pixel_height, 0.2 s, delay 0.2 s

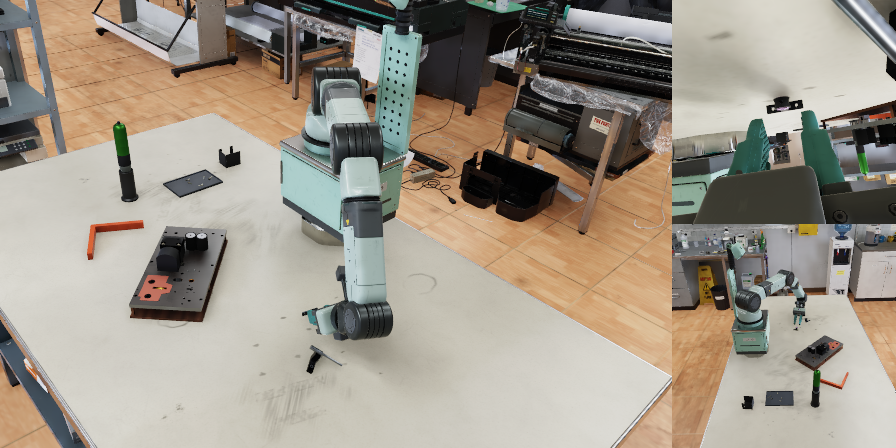R 11 897 1023, -38 59 71, -88 0 -48, 30. Camera 933, 3 54 84, 100 -5 0

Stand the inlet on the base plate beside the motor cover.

R318313031500500500496
